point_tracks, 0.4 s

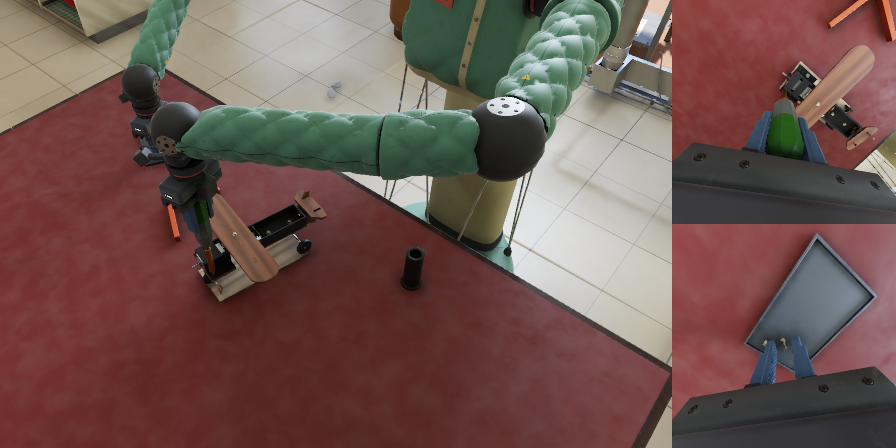R -472 -201 1572, 0 67 74, 35 -69 63, 21. L -252 -10 1095, 0 68 74, 48 -65 59, 33. Camera 1057, 0 -67 -74
0: (148.1, 111.2, 1.483)
1: (154.3, 152.5, 1.559)
2: (162.7, 143.0, 1.585)
10: (187.6, 169.6, 1.007)
11: (208.2, 208.4, 1.111)
12: (190.4, 226.7, 1.079)

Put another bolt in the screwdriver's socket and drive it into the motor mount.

0: (148.0, 111.1, 1.483)
1: (155.7, 150.9, 1.563)
2: (161.3, 144.4, 1.581)
10: (187.6, 169.0, 1.006)
11: (205.9, 210.1, 1.106)
12: (192.6, 223.9, 1.082)
